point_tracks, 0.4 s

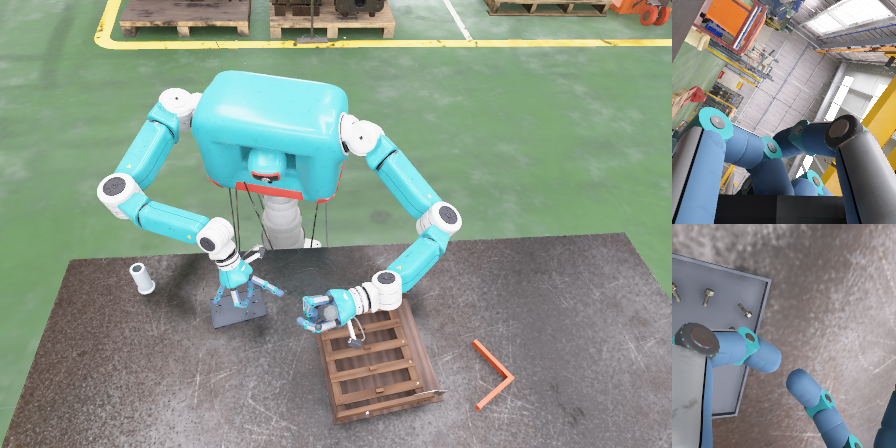R -231 204 1163, 28 82 50, -17 55 -82, 10, tips 0 -12 111, 96 0 108, 0 12 111, -96 0 109. L -81 208 939, -92 27 -27, 38 58 -72, 0, tips 0 0 114, 6 0 78, 0 -11 77, -8 0 77. Base. Camera 1105, 4 -65 -76
0: (230.0, 264.6, 1.103)
1: (250.0, 295.6, 1.175)
2: (246.3, 303.5, 1.151)
3: (0.000, -0.012, 0.111)
4: (0.096, 0.000, 0.108)
5: (0.000, 0.012, 0.111)
6: (-0.096, 0.000, 0.109)
10: (348.4, 302.3, 0.972)
11: (298.8, 323.6, 0.932)
12: (295.8, 316.7, 0.946)
13: (0.000, 0.000, 0.114)
14: (0.006, 0.000, 0.078)
15: (0.000, -0.011, 0.077)
16: (-0.008, 0.000, 0.077)
base: (0.000, 0.000, 0.000)

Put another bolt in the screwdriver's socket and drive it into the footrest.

0: (238.2, 267.7, 1.117)
1: (248.2, 294.2, 1.205)
2: (251.6, 301.6, 1.183)
4: (0.097, 0.000, 0.109)
10: (386.8, 287.6, 1.004)
11: (340.8, 307.6, 0.961)
12: (337.3, 302.8, 0.978)
13: (0.000, -0.001, 0.113)
14: (0.021, 0.000, 0.018)
15: (0.002, -0.023, 0.017)
16: (-0.021, -0.002, 0.017)
